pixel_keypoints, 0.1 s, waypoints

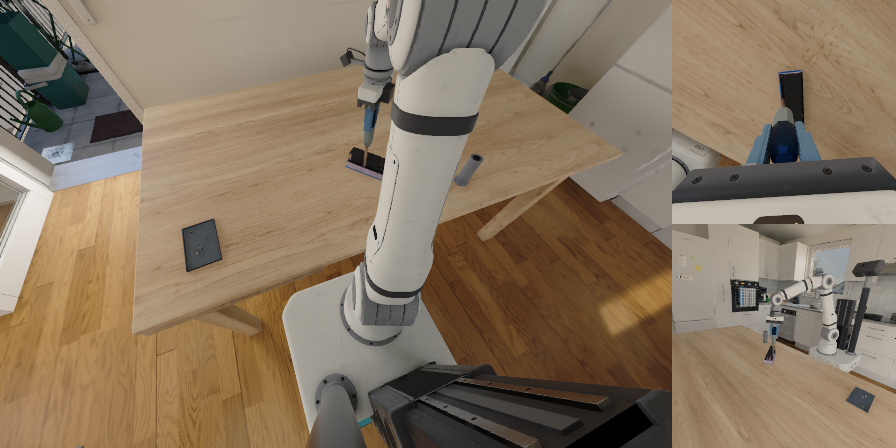R 99 -290 661, 0 51 86, 47 -76 45, 29. Base. Camera 1379, 0 -51 -86

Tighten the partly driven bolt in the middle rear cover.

R538285507532352515534347495 B500500500
